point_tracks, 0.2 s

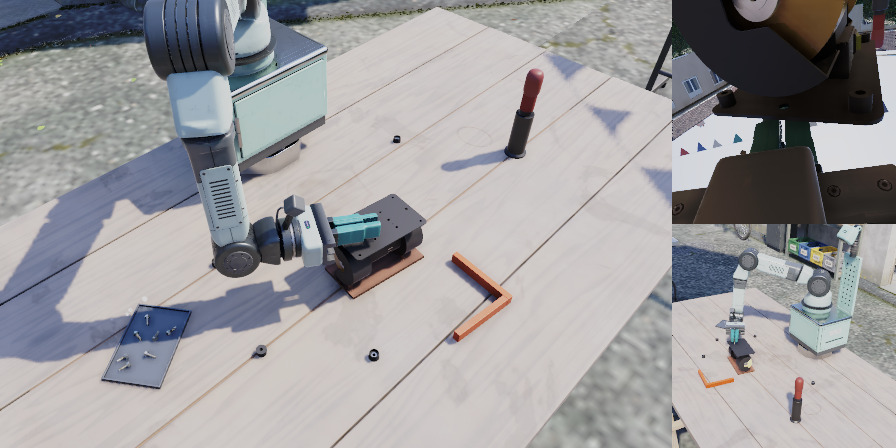R 58 3 954, 97 -15 20, -25 -68 69, 8. Camera 814, -1 -71 -71
0: (299.0, 236.1, 0.930)
1: (372.9, 230.8, 0.944)
2: (367.9, 219.0, 0.963)

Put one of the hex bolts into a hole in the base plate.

0: (299.1, 237.3, 0.933)
1: (372.1, 230.3, 0.950)
2: (368.5, 221.9, 0.964)
